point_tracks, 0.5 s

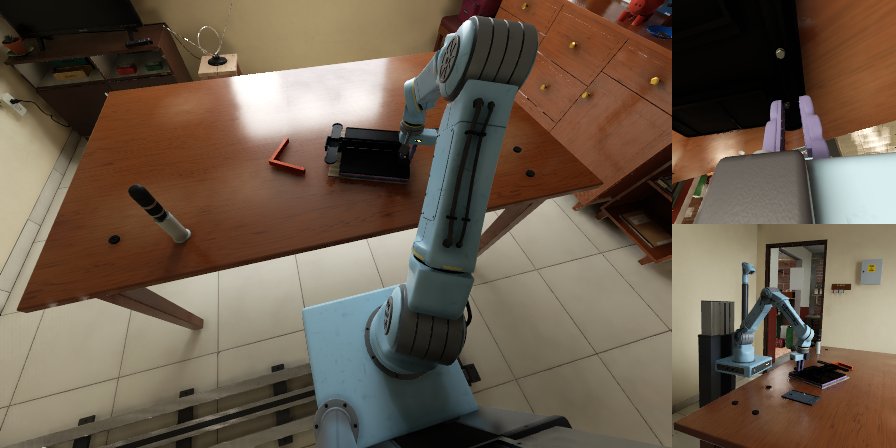R 221 -225 812, 0 59 81, 99 11 -8, 16. Base. Camera 628, 0 -54 -84
0: (412.7, 119.2, 0.715)
1: (397.7, 153.0, 0.813)
2: (409.0, 154.0, 0.810)
base: (0.000, 0.000, 0.000)

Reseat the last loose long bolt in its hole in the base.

0: (412.2, 119.3, 0.716)
1: (397.4, 153.1, 0.814)
2: (408.1, 154.1, 0.811)
